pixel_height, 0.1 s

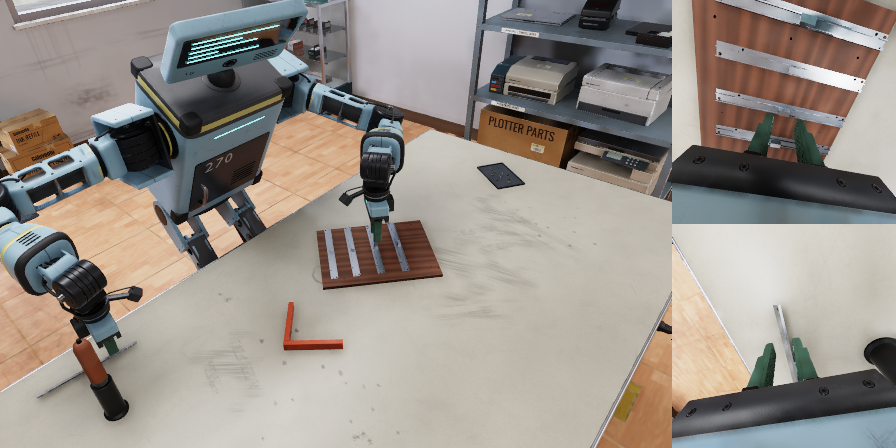R -541 803 699, -11 98 14, 64 18 -75, 25. L 66 793 1044, 0 100 1, -11 -1 99, 30. Base. Camera 851, -3 59 81, 100 5 0

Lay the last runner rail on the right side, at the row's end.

R108343048 L375225082500500500500
